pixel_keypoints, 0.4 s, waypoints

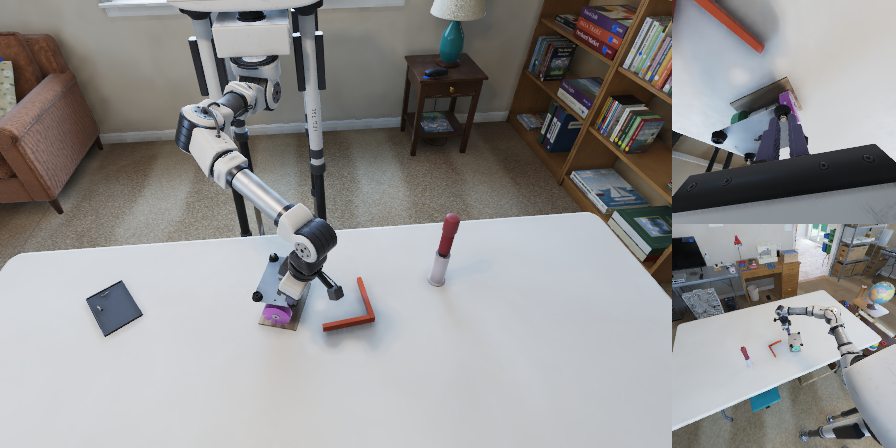R -99 162 885, -27 59 76, -41 64 -65, 12. Base. Camera 851, -1 -73 -69

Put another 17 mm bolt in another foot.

R418546518415585509411602507 B500500500
